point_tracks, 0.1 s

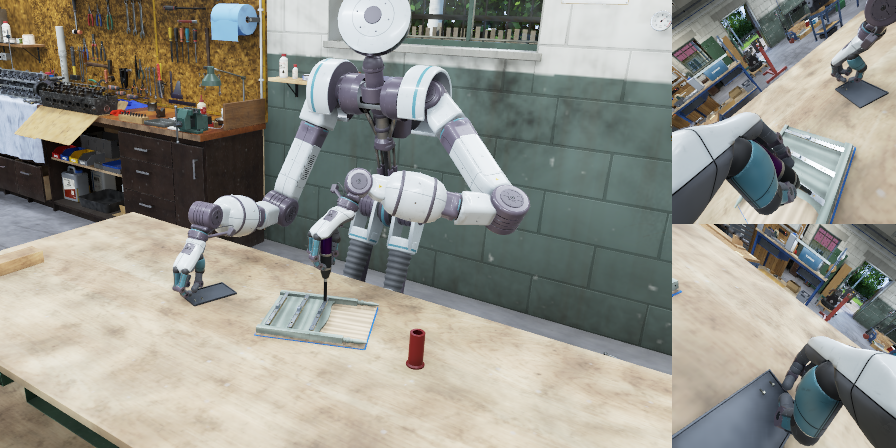R -451 217 1865, -3 94 33, -45 28 -85, 0, tips 25 44 133, 27 72 136, 8 54 93. L -34 111 1771, -1 93 35, 72 -24 65, 23, tips 21 -30 153, 35 -71 154, 9 -75 153. Base. Camera 1608, 3 -94 -33
0: (187.8, 257.3, 1.825)
1: (192.0, 291.8, 1.873)
2: (187.7, 294.2, 1.856)
3: (0.025, 0.044, 0.133)
4: (0.027, 0.072, 0.136)
5: (0.008, 0.054, 0.093)
10: (323.3, 222.7, 1.729)
11: (328.6, 258.8, 1.785)
12: (318.0, 262.8, 1.758)
13: (0.021, -0.030, 0.153)
14: (0.035, -0.071, 0.154)
15: (0.009, -0.075, 0.153)
base: (0.000, 0.000, 0.000)

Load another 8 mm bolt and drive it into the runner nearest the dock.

0: (187.8, 257.1, 1.825)
1: (191.9, 291.6, 1.873)
2: (187.7, 294.1, 1.856)
4: (0.027, 0.073, 0.136)
5: (0.009, 0.054, 0.093)
10: (323.3, 223.6, 1.730)
11: (326.8, 260.2, 1.782)
12: (319.9, 262.9, 1.764)
13: (0.024, -0.066, 0.141)
14: (0.032, -0.058, 0.149)
15: (0.007, -0.055, 0.143)
